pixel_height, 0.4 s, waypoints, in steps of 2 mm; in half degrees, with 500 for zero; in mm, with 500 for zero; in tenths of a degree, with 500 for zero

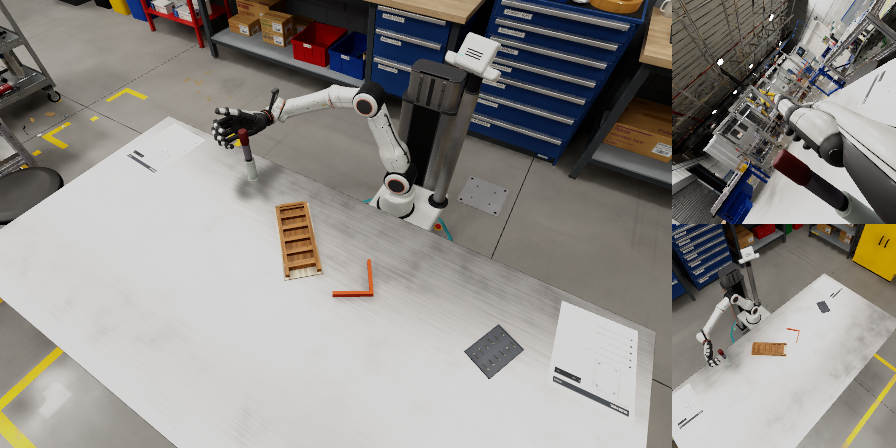R -366 863 1093, -1 -8 -100, -100 -10 2, 0, tips 92 136 113, 33 114 149, 7 119 157, -19 111 150, -45 97 130. Base. Camera 1847, 0 78 63, 100 0 0

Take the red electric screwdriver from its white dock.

R247145491495500501500t500500500i500500500m500500500r500500501l500500500 B500500500
